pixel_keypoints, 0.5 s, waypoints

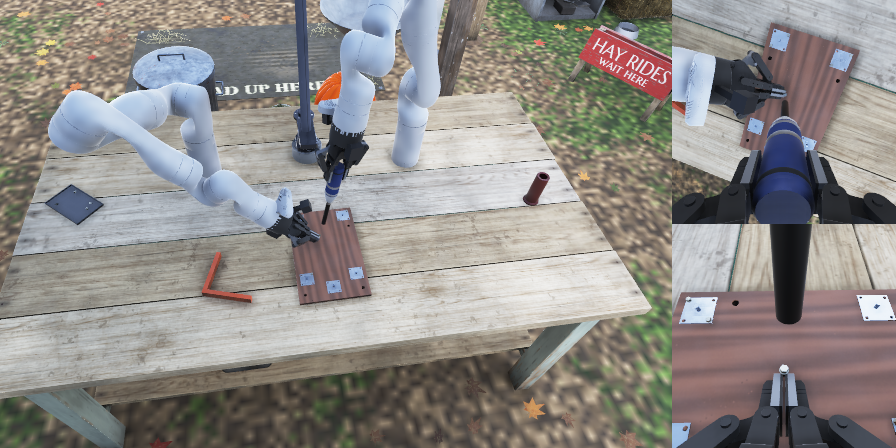R -70 33 1290, 67 38 64, 15 77 -62, 2. L 1 -126 1108, -19 65 74, 87 -23 43, 34. Camera 1844, 3 -63 -78

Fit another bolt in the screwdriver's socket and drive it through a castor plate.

R442485490474508489475513492 L513364507505422499497422513
